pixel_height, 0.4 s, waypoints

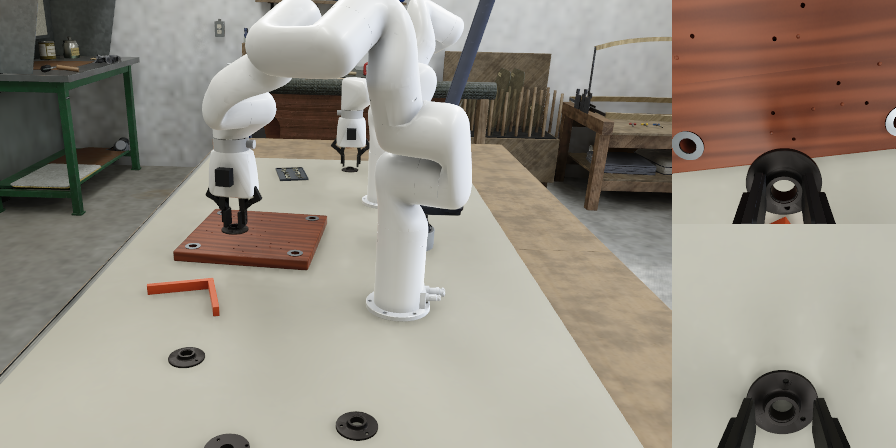R 63 526 2109, 0 100 0, 100 0 -2, 42. L -215 452 1281, 1 100 -1, 97 -1 -24, 26. Camera 565, 1 34 94, 100 -2 0

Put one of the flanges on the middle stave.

R350158040 L243226075501500500490
